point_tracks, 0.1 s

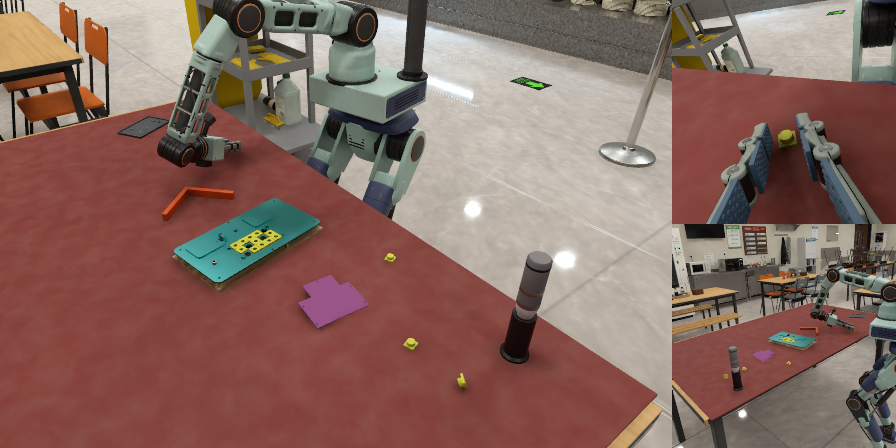R -311 -232 1500, 27 -19 94, 96 16 -24, 29. Base. Camera 671, -1 -83 -56
0: (208.5, 145.9, 1.386)
1: (221.6, 142.9, 1.506)
2: (236.6, 144.9, 1.494)
base: (0.000, 0.000, 0.000)

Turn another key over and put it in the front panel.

0: (208.7, 147.0, 1.388)
1: (221.7, 144.0, 1.507)
2: (236.7, 146.0, 1.496)
